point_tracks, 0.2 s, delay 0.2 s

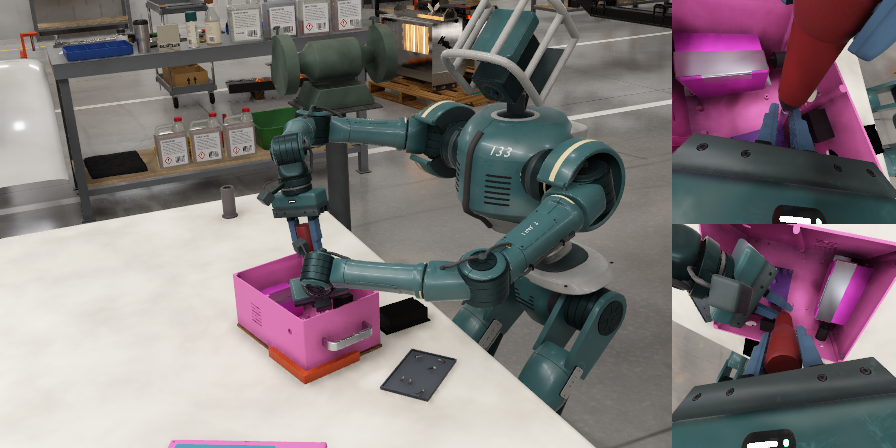R -56 49 1605, 19 95 23, -84 4 54, 34. L -34 160 1628, -1 35 94, 97 -21 9, 17. Base. Camera 833, -5 -93 -38
0: (296.3, 191.0, 1.577)
1: (318.9, 246.6, 1.590)
2: (297.3, 247.1, 1.619)
10: (318.2, 283.2, 1.516)
11: (327.5, 297.2, 1.630)
12: (310.4, 301.1, 1.627)
base: (0.000, 0.000, 0.000)

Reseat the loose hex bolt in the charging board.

0: (296.4, 191.0, 1.577)
1: (312.2, 246.7, 1.600)
2: (304.1, 246.9, 1.610)
10: (304.1, 285.4, 1.518)
11: (327.1, 297.8, 1.626)
12: (310.2, 299.9, 1.632)
